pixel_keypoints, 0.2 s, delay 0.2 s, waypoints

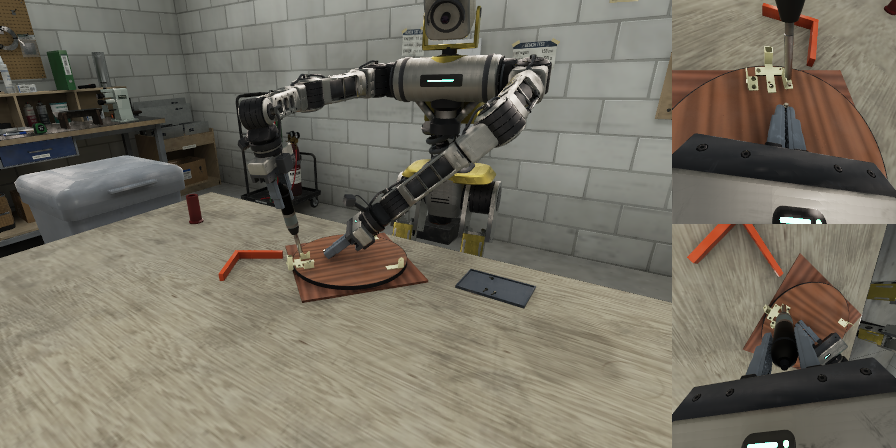R -123 -58 939, 20 83 53, 45 -56 70, 30. L -16 73 1023, -76 58 27, 6 -36 93, 2. Base. Camera 481, -4 -93 -37

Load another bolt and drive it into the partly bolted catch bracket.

R431392498444465510448459488 L529509509495549508495553515 B500500500
